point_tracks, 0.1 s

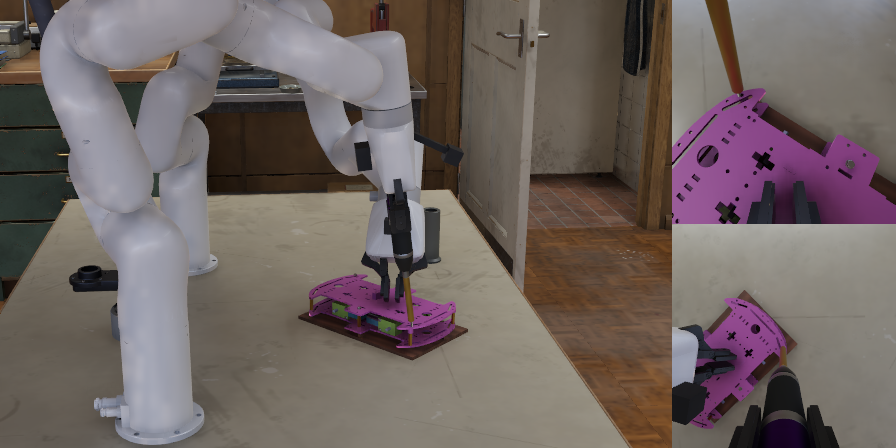R 98 -18 1572, 13 92 38, 5 37 -93, 31. L 98 109 1742, -9 95 -29, -99 -4 15, 12. Camera 709, 0 -95 -30
0: (389.3, 138.7, 1.527)
1: (395.8, 205.8, 1.596)
2: (399.4, 217.6, 1.549)
10: (396.5, 219.8, 1.776)
11: (382.5, 285.4, 1.744)
12: (400.9, 286.3, 1.739)

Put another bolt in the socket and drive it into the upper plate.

0: (388.7, 138.6, 1.527)
1: (395.3, 207.2, 1.590)
2: (398.0, 216.2, 1.554)
10: (395.9, 221.8, 1.778)
11: (381.8, 287.3, 1.746)
12: (400.2, 288.4, 1.741)
